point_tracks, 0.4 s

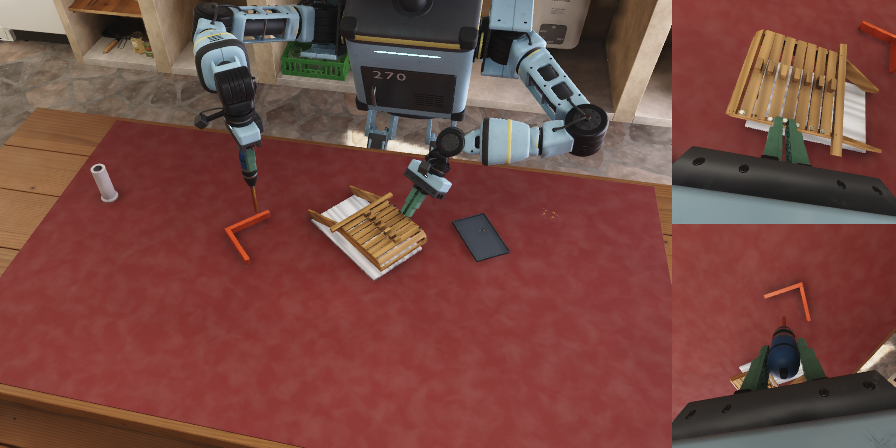R -206 -149 1428, 3 67 74, -45 -65 61, 36. L 185 -34 1575, -48 81 33, -63 -58 52, 6. Base. Camera 1241, -3 -67 -74
0: (239.5, 118.2, 1.339)
1: (251.4, 166.4, 1.411)
2: (242.6, 152.3, 1.445)
10: (431.4, 170.5, 1.536)
11: (403.3, 206.8, 1.582)
12: (410.3, 212.5, 1.569)
base: (0.000, 0.000, 0.000)

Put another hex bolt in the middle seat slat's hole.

0: (239.5, 117.8, 1.339)
1: (250.7, 164.8, 1.413)
2: (243.4, 153.2, 1.442)
10: (431.5, 171.2, 1.537)
11: (404.2, 208.1, 1.582)
12: (409.5, 212.5, 1.571)
